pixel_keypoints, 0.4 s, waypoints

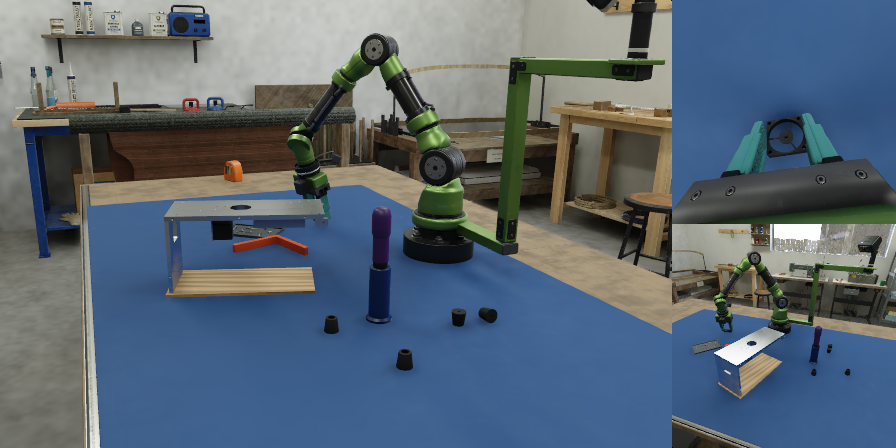R -46 -29 1691, 22 87 43, 63 21 -75, 47. Camera 473, 1 -96 -27

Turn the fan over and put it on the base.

R484419514477479499490487503
